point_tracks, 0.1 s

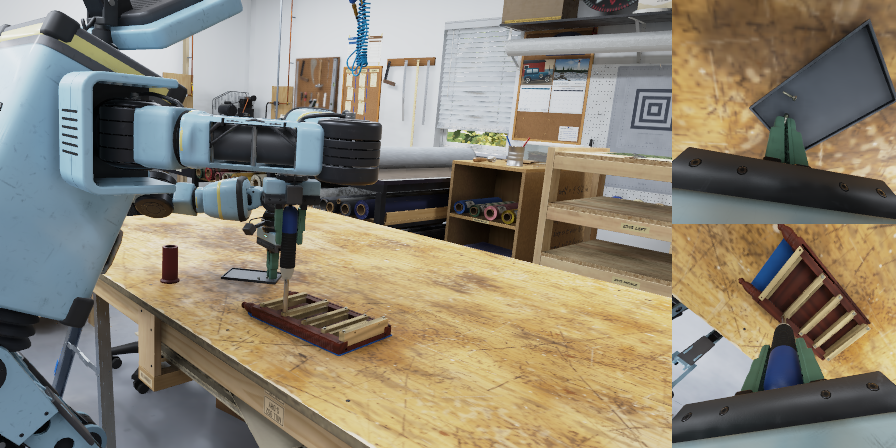R -97 29 1162, -7 98 19, 97 2 23, 32. L -172 134 1521, -7 98 19, -55 -20 81, 2. Base. Camera 447, 6 -98 -19
0: (291.0, 179.0, 1.139)
1: (275.4, 236.9, 1.156)
2: (300.4, 237.3, 1.168)
10: (273.0, 229.4, 1.498)
11: (269.1, 271.9, 1.530)
12: (272.8, 274.1, 1.512)
base: (0.000, 0.000, 0.000)

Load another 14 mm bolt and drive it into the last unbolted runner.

0: (291.0, 181.0, 1.140)
1: (283.1, 238.9, 1.160)
2: (292.7, 239.1, 1.165)
10: (273.0, 229.5, 1.498)
11: (269.0, 271.9, 1.531)
12: (273.0, 274.2, 1.512)
